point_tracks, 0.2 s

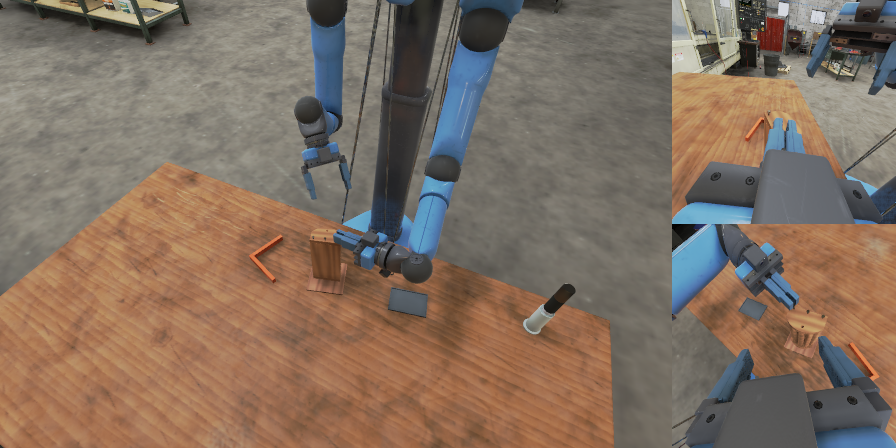R -15 -95 971, 27 95 15, -92 30 -25, 94. L 10 35 937, -83 -31 47, 56 -58 59, 6. Base. Camera 1724, -1 -65 -76
0: (318.0, 146.9, 0.953)
1: (348.2, 183.6, 0.985)
2: (310.6, 194.6, 0.957)
10: (377.7, 251.6, 0.881)
11: (341.2, 233.1, 0.944)
12: (335.9, 239.0, 0.929)
base: (0.000, 0.000, 0.000)

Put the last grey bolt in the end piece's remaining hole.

10: (377.7, 251.6, 0.881)
11: (340.6, 233.8, 0.943)
12: (336.5, 238.3, 0.931)
